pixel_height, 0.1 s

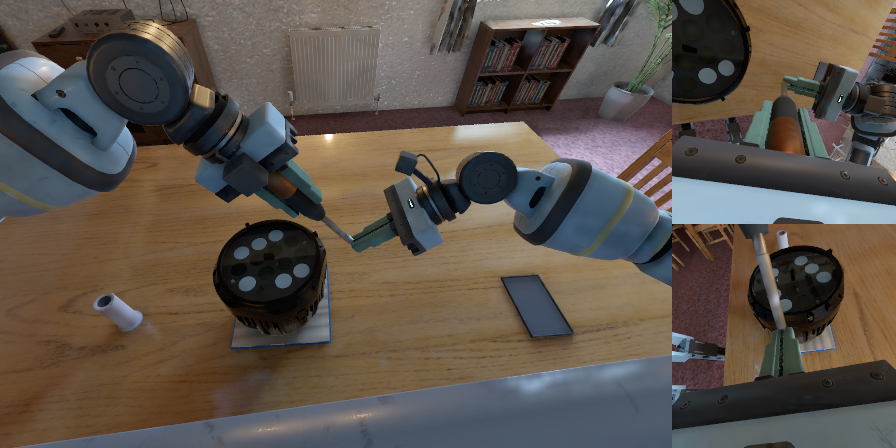R 39 380 290, -80 59 -10, -13 0 99, 2. L -46 272 279, 56 82 8, 82 -57 10, 30. Base. Camera 629, 0 75 66, 100 0 0

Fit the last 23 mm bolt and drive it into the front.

R356240254500500500498 L301200357500500500471
